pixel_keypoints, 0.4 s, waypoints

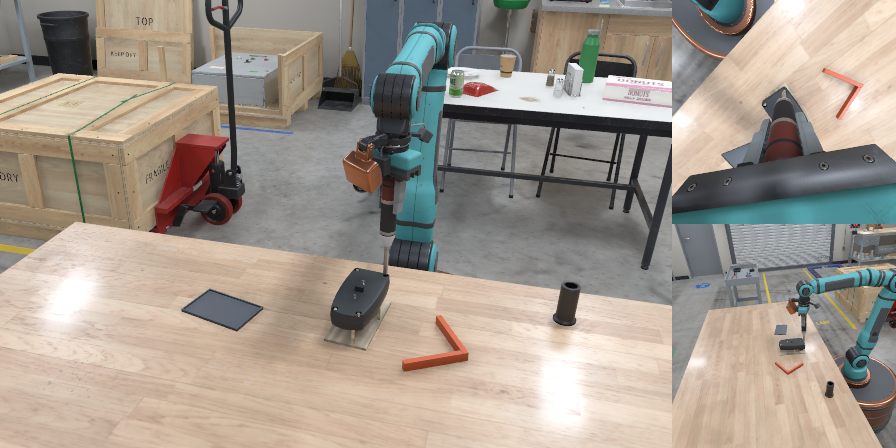R 108 -40 1306, -2 90 44, 75 30 -59, 33. Camera 787, 1 -90 -44

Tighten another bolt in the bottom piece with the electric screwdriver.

R555385500547467492556471507
